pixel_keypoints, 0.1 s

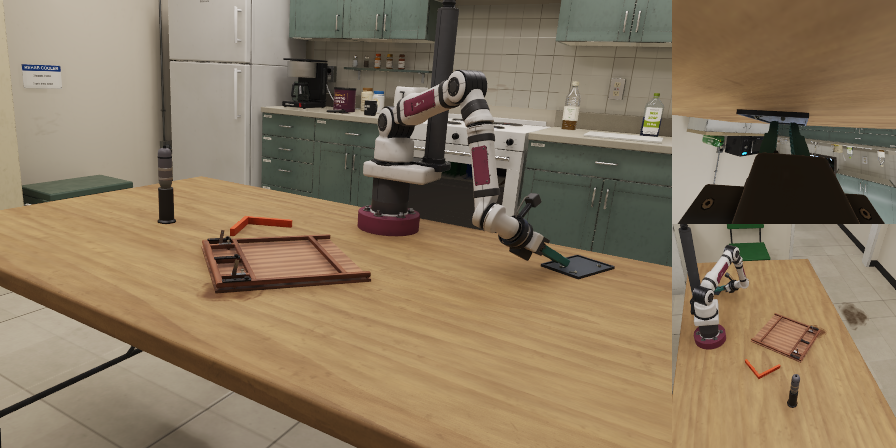R 509 81 1258, 79 40 46, -39 -26 88, 16. Camera 406, 5 -96 -26

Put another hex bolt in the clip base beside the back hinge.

R688521499727556499715549499
